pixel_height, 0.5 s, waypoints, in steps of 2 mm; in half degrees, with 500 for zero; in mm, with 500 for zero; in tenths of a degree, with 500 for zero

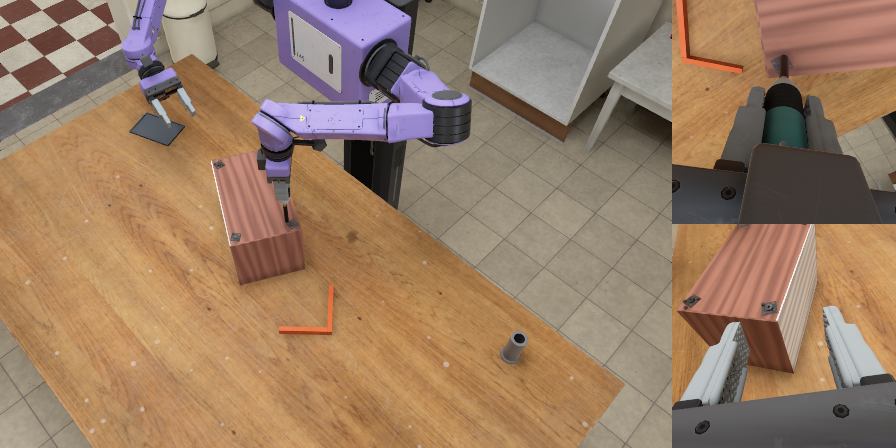R -410 1083 1133, 54 40 -74, -81 0 -59, 60. L -124 1043 856, 0 100 0, 1 0 100, 31. Base. Camera 2122, 0 81 59, 100 0 0

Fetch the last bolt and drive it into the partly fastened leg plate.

R179115520500500500500 L282189537500500500469 B500500500
